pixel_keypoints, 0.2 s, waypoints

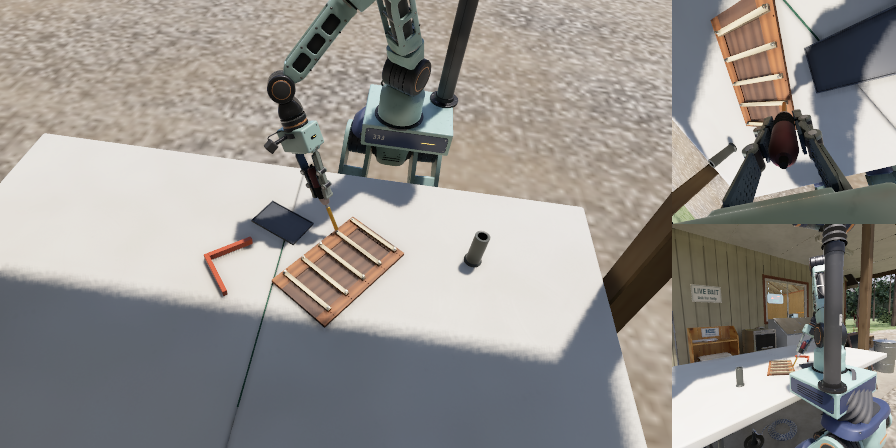R -40 -89 1270, 31 82 48, -71 -13 69, 30. Base. Camera 1035, 5 -66 -75

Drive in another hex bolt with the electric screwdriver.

R468383489485446499480444483 B500500500
